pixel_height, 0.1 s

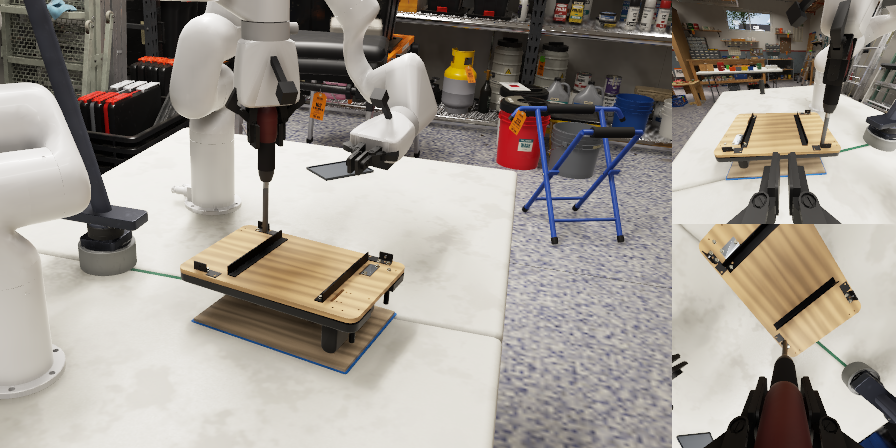R -97 334 1118, 2 100 -3, -91 1 -42, 33. L 64 408 1206, -49 18 -85, -87 0 50, 8. Camera 610, 2 40 91, 100 -5 0

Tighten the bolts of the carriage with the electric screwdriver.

R266129278500500500467 L358160203500500500501
